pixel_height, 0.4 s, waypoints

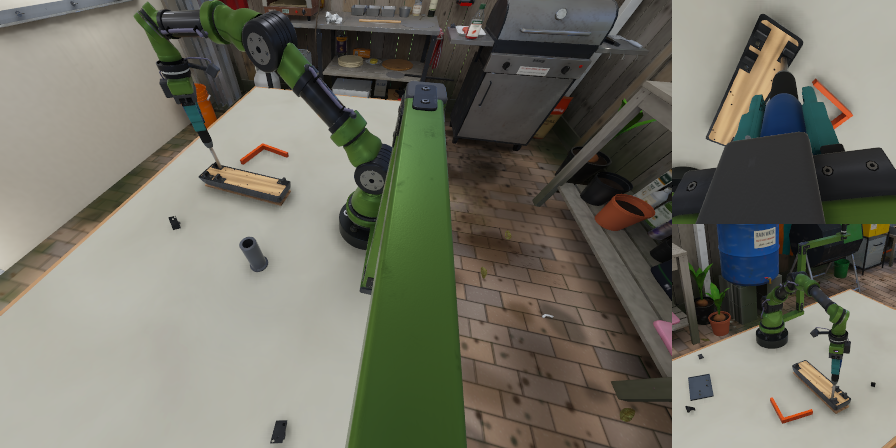R -404 333 643, -5 100 -1, -39 -1 92, 37. Camera 540, 0 78 62, 100 0 0

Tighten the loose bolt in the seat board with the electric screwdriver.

R199123202500500501463
